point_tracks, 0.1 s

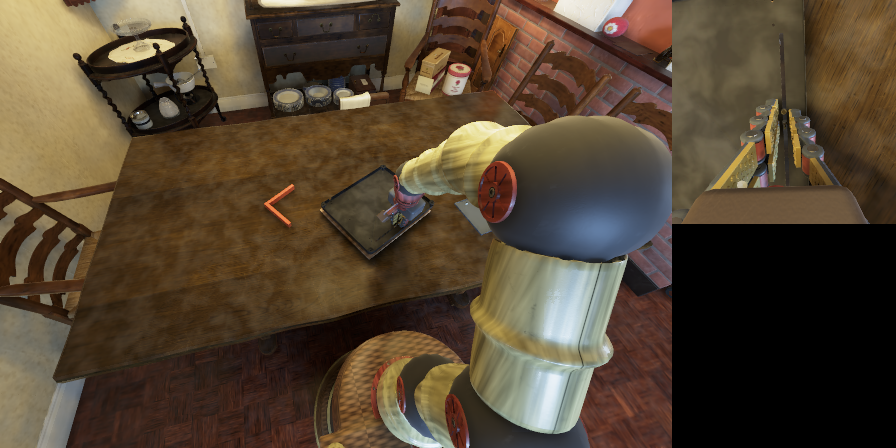R 206 -12 872, 11 33 94, 63 70 -33, 12. Base. Camera 1527, 0 -57 -82
0: (403.5, 204.5, 0.760)
1: (395.4, 215.8, 0.877)
2: (402.4, 222.7, 0.867)
base: (0.000, 0.000, 0.000)

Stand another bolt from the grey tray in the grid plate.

0: (408.1, 198.0, 0.745)
1: (398.7, 211.0, 0.862)
2: (406.7, 217.2, 0.852)
